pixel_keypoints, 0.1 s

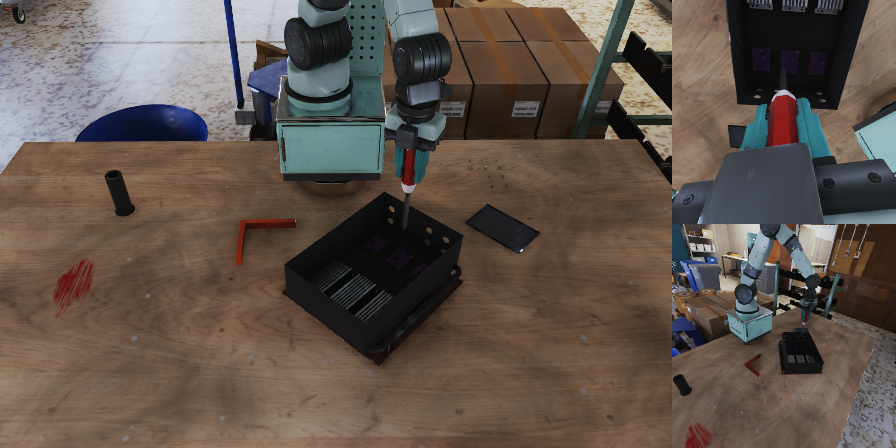R 139 -98 1018, 1 74 67, -88 -32 36, 27. Camera 897, 0 -74 -67

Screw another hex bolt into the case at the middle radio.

R557350487557436492548431484
